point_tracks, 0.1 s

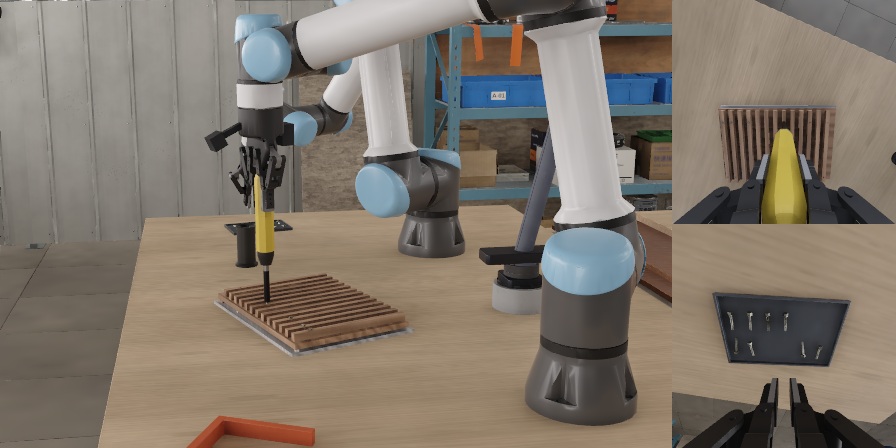R -208 -65 2329, -13 86 50, -91 9 -39, 12. L -123 -49 1587, 1 97 23, -50 -20 85, 29. Camera 539, 0 -97 -23
0: (255.2, 153.3, 2.269)
1: (257.2, 196.1, 2.335)
2: (245.0, 197.2, 2.322)
10: (260.0, 123.1, 1.559)
11: (255.9, 191.6, 1.607)
12: (268.3, 196.6, 1.566)

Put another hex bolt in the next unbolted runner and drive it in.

0: (255.1, 153.3, 2.269)
1: (257.2, 196.1, 2.335)
2: (244.9, 197.2, 2.322)
10: (260.3, 125.1, 1.559)
11: (257.2, 194.0, 1.604)
12: (267.2, 198.1, 1.571)
